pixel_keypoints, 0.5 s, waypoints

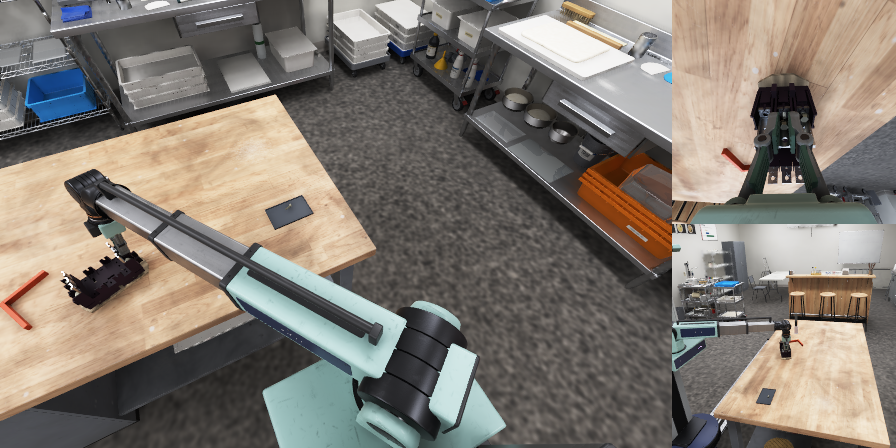R -624 69 921, -14 69 71, 74 55 -39, 10. Base. Camera 899, 0 -58 -82

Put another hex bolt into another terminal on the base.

R270492499284531497287537502 B500500500
